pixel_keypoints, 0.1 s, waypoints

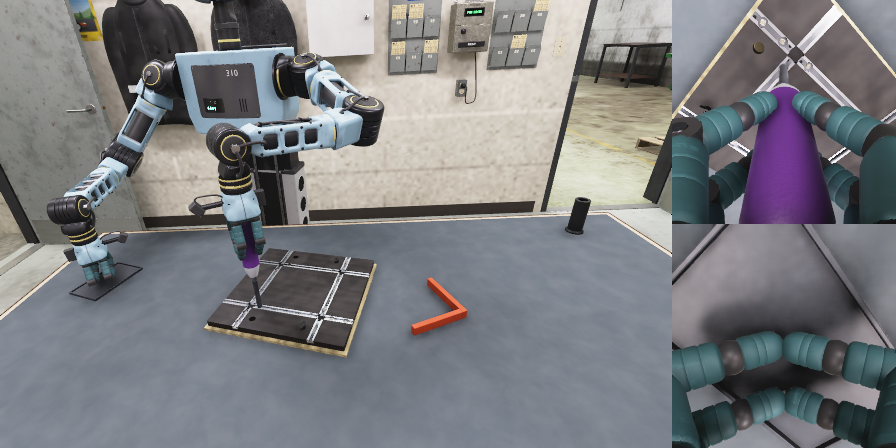R -624 158 964, 10 87 48, 49 38 -78, 0, tips 19 -8 108, 19 7 107, -19 7 107, -19 -6 107. L -181 52 732, 5 88 46, -44 -40 81, 8, tips 19 13 130, 19 -12 129, -19 -10 129, -19 11 129. Base. Camera 548, -5 -89 -46

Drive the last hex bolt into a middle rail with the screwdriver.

R253529499272582500272587500t500501500i500499500m500499500r500501500 L402457501411533496413539506t498490496i503520490m504517491r504482491 B500500500
